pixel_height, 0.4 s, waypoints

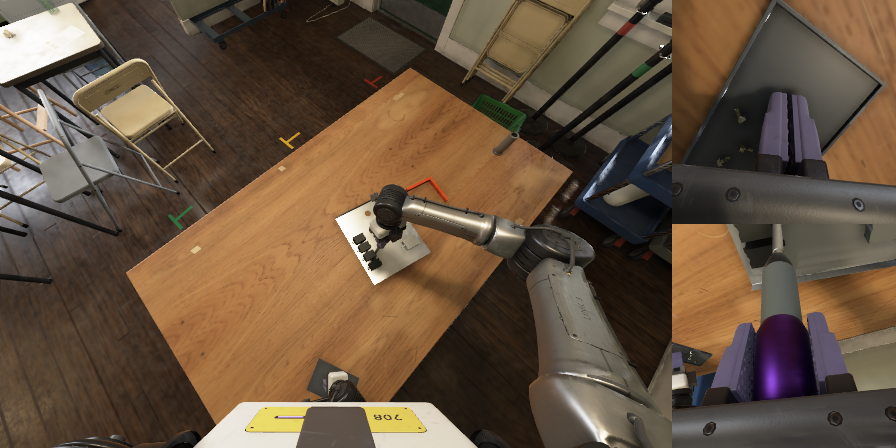R 158 676 212, 12 97 -23, 88 1 47, 36. L -20 861 -219, -31 95 0, -2 0 100, 2. Base. Head 0 69. Camera 882, 0 93 36, 100 0 0

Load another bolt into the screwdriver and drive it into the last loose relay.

R385238204500500500464 L329382018500500500499
